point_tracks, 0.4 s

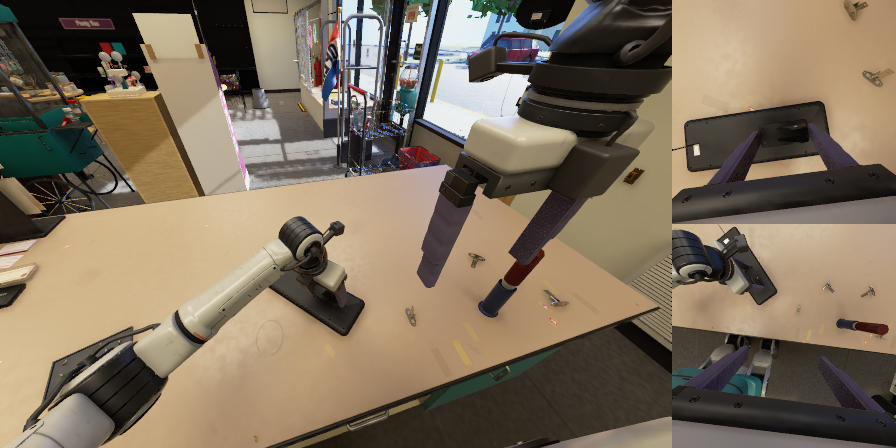R 176 48 278, 0 77 64, 97 -16 19, 128. L -24 181 593, 14 60 78, 84 35 -42, 88. Base. Head -14 40. Camera 573, 0 -77 -64
0: (530.5, 173.4, 0.201)
1: (423.3, 273.4, 0.264)
2: (524.6, 250.4, 0.292)
10: (316.5, 271.7, 0.499)
11: (343.2, 301.4, 0.571)
12: (309.9, 281.9, 0.616)
base: (0.000, 0.000, 0.000)
head: (-0.250, 0.692)

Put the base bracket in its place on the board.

0: (530.6, 173.5, 0.201)
1: (423.4, 273.4, 0.264)
2: (524.7, 250.5, 0.292)
10: (316.5, 274.1, 0.504)
11: (341.3, 302.3, 0.577)
12: (311.4, 284.5, 0.619)
